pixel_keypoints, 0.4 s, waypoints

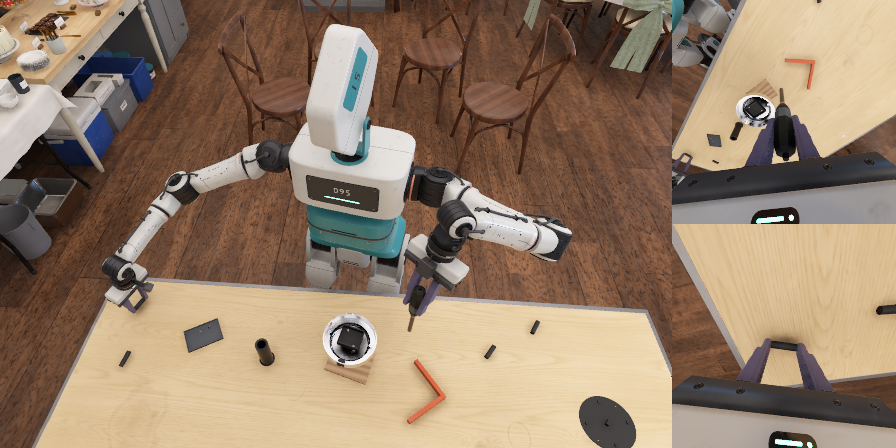R -671 266 1411, -16 54 82, -45 70 -55, 48. L 185 189 976, -20 77 61, 69 55 -47, 30. Base. Camera 2026, -3 -63 -77

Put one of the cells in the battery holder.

R291588488306600487294622490 L595564499581621507574613492 B500500500
